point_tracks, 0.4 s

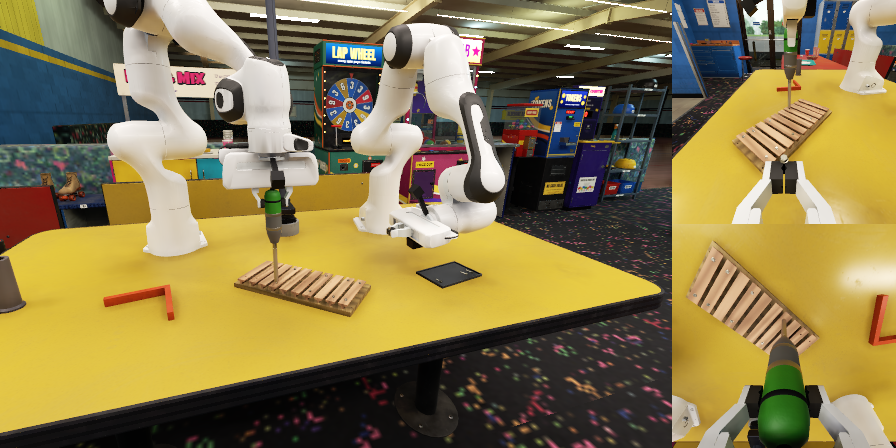R -139 -50 730, -2 95 32, -95 8 -29, 36. L 142 19 825, -95 18 -25, -29 -29 91, 2. Camera 401, 1 -95 -30
0: (269.2, 144.7, 0.692)
1: (284.4, 199.6, 0.738)
2: (258.7, 201.2, 0.722)
10: (434.3, 222.0, 0.855)
11: (390.1, 229.4, 0.835)
12: (394.0, 232.2, 0.815)

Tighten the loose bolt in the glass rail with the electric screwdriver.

0: (269.1, 145.5, 0.694)
1: (276.2, 200.8, 0.735)
2: (267.0, 201.3, 0.729)
10: (434.4, 221.9, 0.855)
11: (390.4, 229.5, 0.834)
12: (394.0, 232.0, 0.816)
